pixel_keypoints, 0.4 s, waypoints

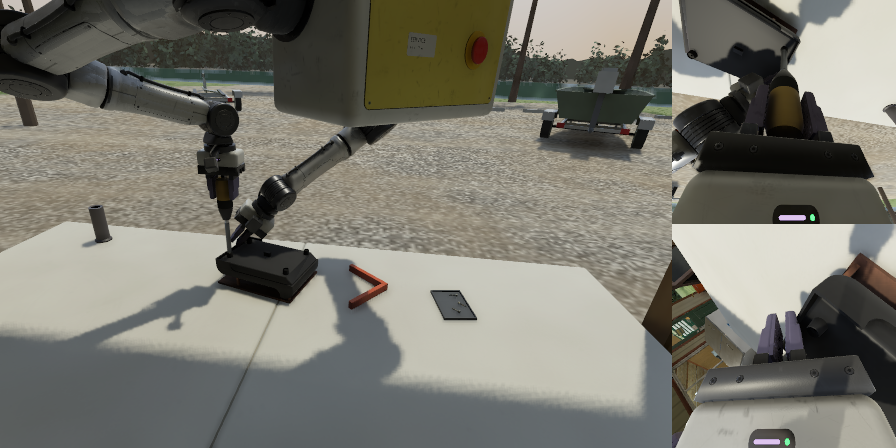R -272 39 988, -69 70 20, 71 60 36, 8. L -270 -76 865, -4 92 40, -100 -7 7, 37. Base. Camera 1287, 3 -92 -40

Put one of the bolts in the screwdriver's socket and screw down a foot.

R429477502396517500407528503 L384380500379454499398455500 B500500500
